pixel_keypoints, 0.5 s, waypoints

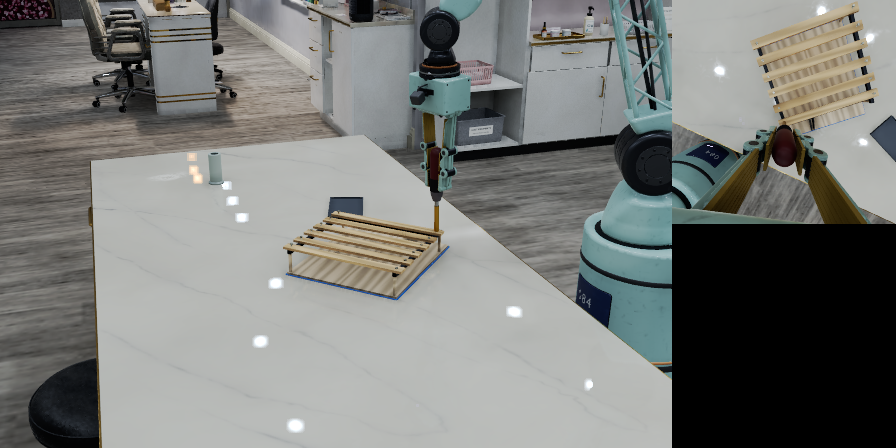R 236 -107 1808, 4 92 39, -57 -30 76, 32. Base. Camera 786, -1 -93 -38

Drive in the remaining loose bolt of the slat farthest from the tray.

R570315468575396472565390466 B500500500
